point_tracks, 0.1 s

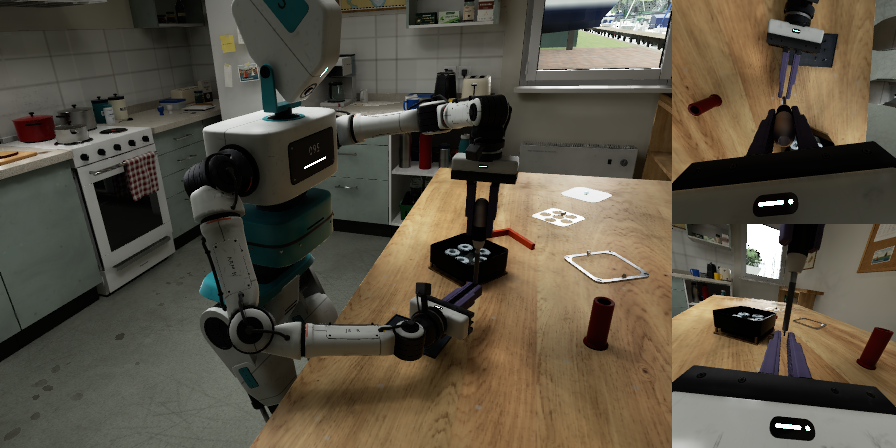R 317 153 1064, 69 -28 67, 73 23 -65, 12. L 317 13 1013, 5 92 39, -91 -13 40, 29. Base. Camera 650, -5 -92 -39
0: (444.8, 310.3, 0.984)
1: (465.7, 286.8, 1.074)
2: (478.3, 291.2, 1.054)
10: (482.8, 176.9, 0.966)
11: (467.1, 227.7, 1.022)
12: (490.2, 230.6, 1.003)
base: (0.000, 0.000, 0.000)

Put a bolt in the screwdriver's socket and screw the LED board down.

0: (444.6, 310.4, 0.984)
1: (465.5, 286.9, 1.075)
2: (478.2, 291.4, 1.054)
10: (483.4, 170.6, 0.961)
11: (474.3, 222.8, 1.011)
12: (483.9, 223.9, 1.003)
